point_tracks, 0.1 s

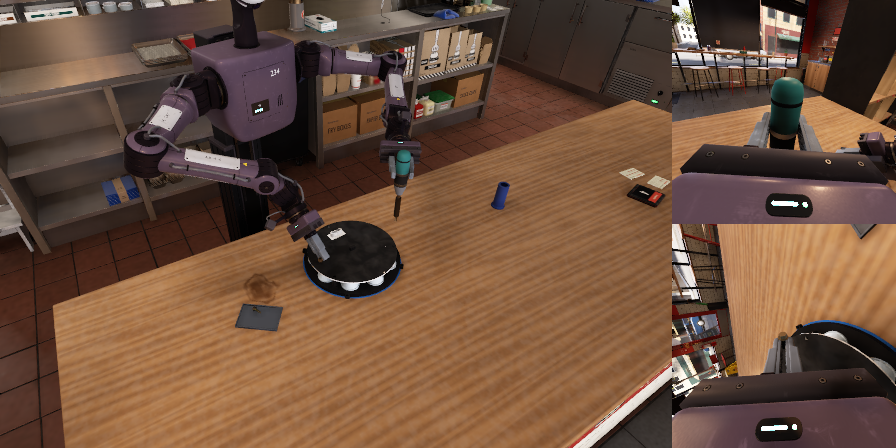R -35 87 1145, 52 85 1, -51 30 80, 5. L 176 -135 1112, -5 70 -71, -100 -4 3, 36. Base. Camera 928, 0 -77 -64
0: (299.2, 217.5, 1.144)
1: (324.4, 253.8, 1.135)
2: (319.9, 256.0, 1.155)
10: (398.4, 146.3, 1.197)
11: (390.7, 171.8, 1.113)
12: (411.7, 172.6, 1.111)
base: (0.000, 0.000, 0.000)

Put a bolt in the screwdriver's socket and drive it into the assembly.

0: (302.5, 215.8, 1.155)
1: (329.6, 250.0, 1.145)
2: (325.6, 252.7, 1.159)
10: (399.5, 146.2, 1.198)
11: (397.1, 171.9, 1.113)
12: (405.1, 172.3, 1.112)
